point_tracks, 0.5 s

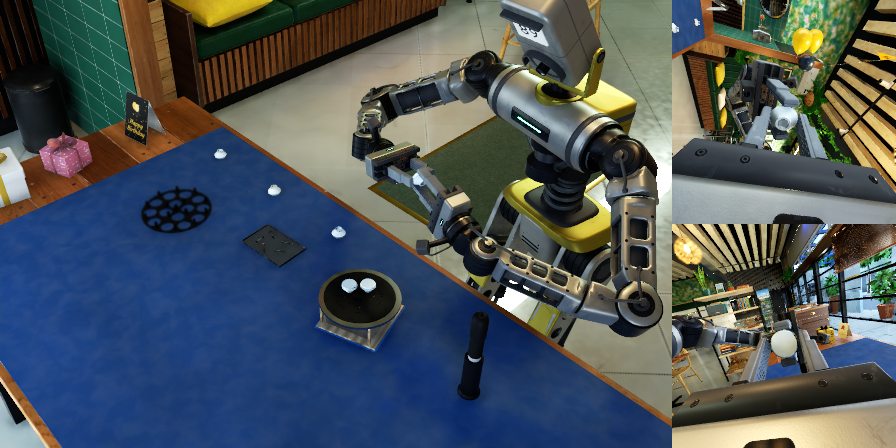R 170 -97 1512, 49 39 -78, -87 33 -38, 41. L 174 -88 1505, -49 -71 50, 11 -62 -78, 36. Base. Camera 1280, -1 -77 -64
0: (386.0, 156.8, 1.606)
1: (430.2, 171.3, 1.524)
2: (405.5, 180.3, 1.501)
10: (454.5, 222.0, 1.445)
11: (423.5, 170.6, 1.483)
12: (418.1, 188.9, 1.527)
base: (0.000, 0.000, 0.000)

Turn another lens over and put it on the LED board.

0: (386.0, 156.7, 1.606)
1: (428.5, 171.7, 1.523)
2: (407.1, 179.6, 1.503)
10: (454.5, 221.9, 1.445)
11: (424.2, 168.2, 1.477)
12: (417.4, 191.1, 1.532)
